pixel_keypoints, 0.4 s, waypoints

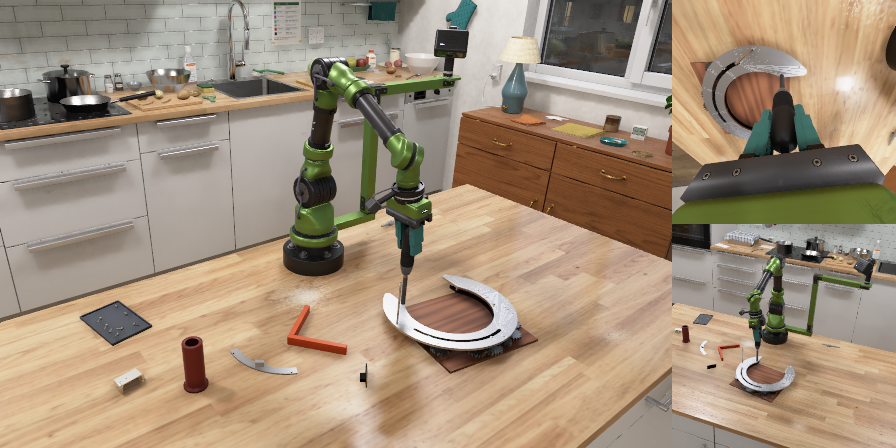R 165 48 1237, 9 86 51, -61 -36 71, 30. Camera 747, 3 -91 -42

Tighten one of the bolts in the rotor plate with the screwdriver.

R570465503575537511568531494
